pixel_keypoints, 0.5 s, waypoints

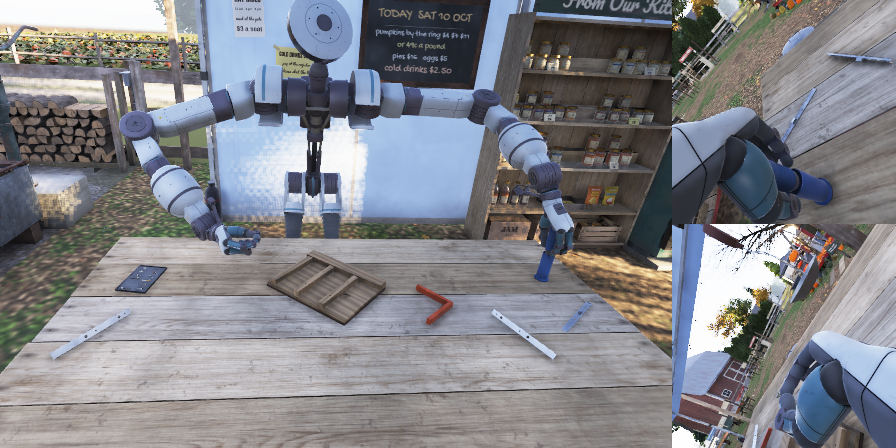R -238 52 1232, 100 1 -10, -9 53 -85, 0, tips 24 50 133, 28 65 135, 9 55 82. L 749 82 1365, 9 85 51, -27 -47 84, 35, tips 22 -23 153, 33 -80 154, 9 -77 154. Base. Camera 750, 5 -90 -43

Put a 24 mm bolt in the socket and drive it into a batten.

R387522500t500503499i500498500m500500500 L720489500708529497718539504t500489499i500507500m500507498
